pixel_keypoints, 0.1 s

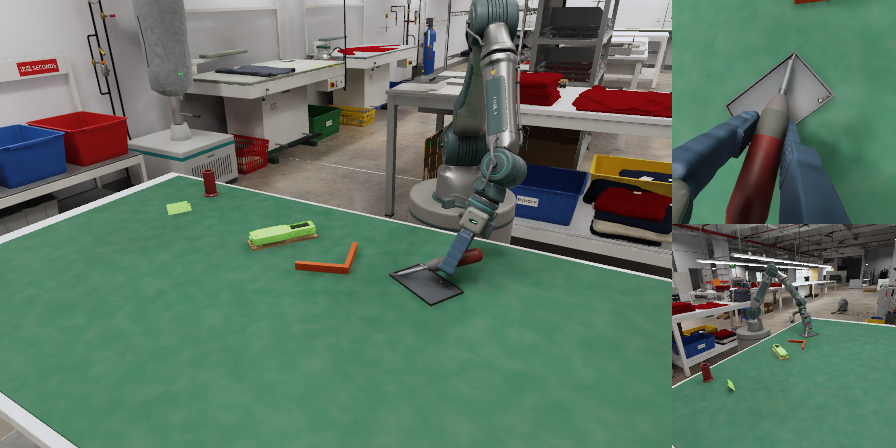R 256 97 1073, -42 87 25, 35 -10 93, 32. Base. Camera 588, -2 -90 -43

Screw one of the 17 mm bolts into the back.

R637493507609563504613562493
